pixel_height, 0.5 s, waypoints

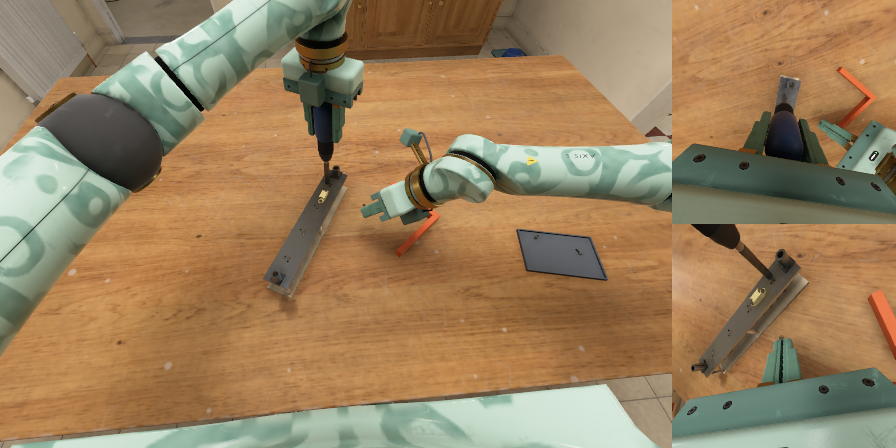R 65 442 316, -54 80 25, 74 32 59, 2. L -19 327 405, 0 100 0, 91 0 -42, 37. Base. Camera 516, 0 84 54, 100 0 0

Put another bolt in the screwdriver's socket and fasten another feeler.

R319205078540458498498 L324132184500500500490 B500500500
